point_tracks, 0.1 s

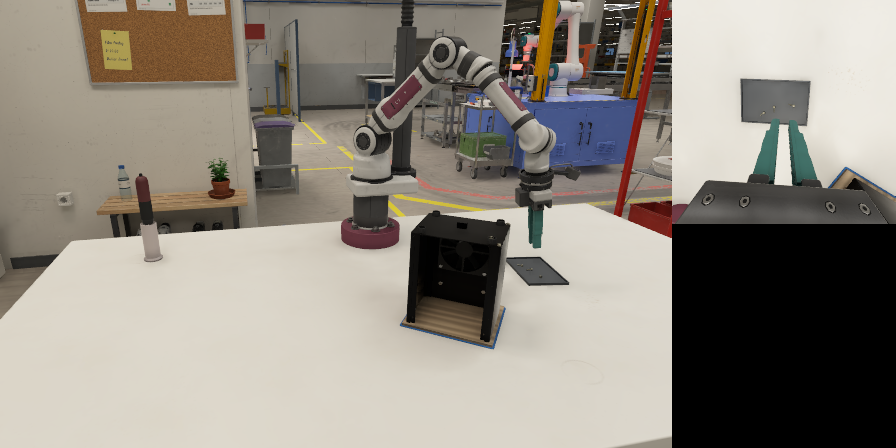R 465 39 1069, 16 89 42, -1 43 -90, 13. Camera 497, -1 -94 -34
0: (535.0, 192.3, 1.019)
1: (531.2, 236.4, 1.084)
2: (536.7, 242.9, 1.054)

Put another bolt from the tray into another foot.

0: (533.7, 202.8, 1.057)
1: (531.9, 246.8, 1.115)
2: (537.5, 252.4, 1.084)
